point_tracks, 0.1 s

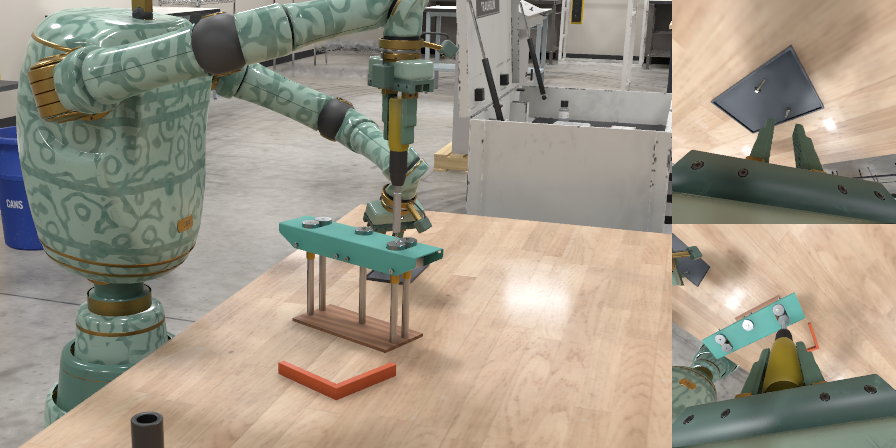R 100 -144 1571, -1 96 27, 57 22 -79, 34. L 100 57 2029, -17 78 60, -92 9 -38, 26. Base. Camera 635, 1 -97 -26
0: (399.7, 57.8, 1.540)
1: (387.3, 130.9, 1.593)
2: (408.3, 136.0, 1.550)
10: (395.4, 204.5, 1.957)
11: (373.5, 251.8, 2.020)
12: (393.6, 249.5, 2.038)
base: (0.000, 0.000, 0.000)

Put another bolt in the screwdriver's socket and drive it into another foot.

0: (399.8, 57.7, 1.540)
1: (389.3, 131.2, 1.589)
2: (406.4, 135.4, 1.554)
10: (395.4, 204.5, 1.957)
11: (373.4, 251.7, 2.021)
12: (393.5, 249.4, 2.038)
